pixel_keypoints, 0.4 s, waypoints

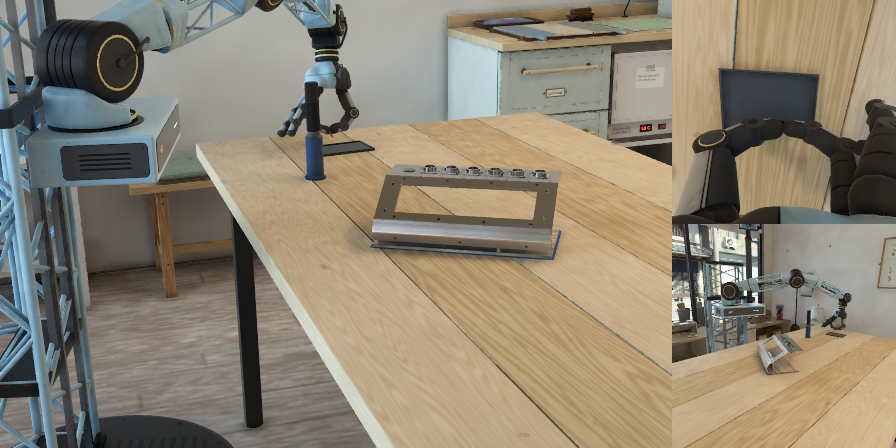R -16 -228 2474, 4 100 2, -93 4 -36, 0, tips 0 -13 157, 30 110 168, 0 8 160, -30 115 165. Camera 579, -3 -95 -31

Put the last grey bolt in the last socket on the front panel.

R494231481497304480490304481t500501500i500500500m500498499r500502498
